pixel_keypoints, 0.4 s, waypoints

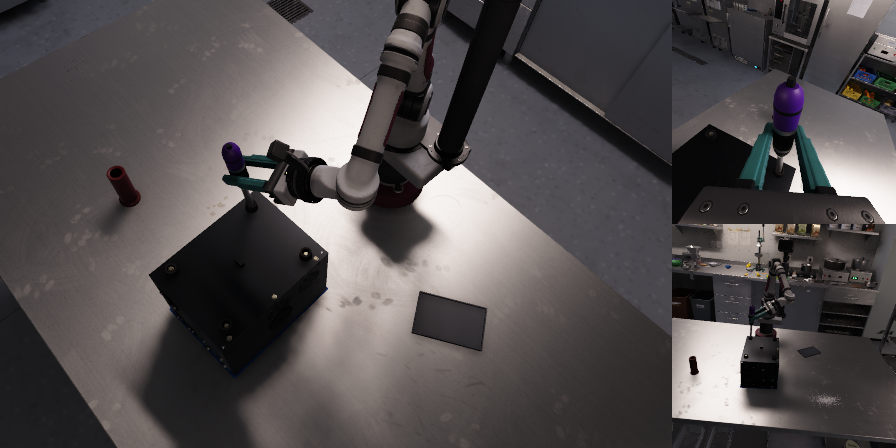R -168 -91 896, -81 -15 56, 40 -85 35, 30. Camera 1078, 4 -48 -88

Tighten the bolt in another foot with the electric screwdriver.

R455430504398426510404412498
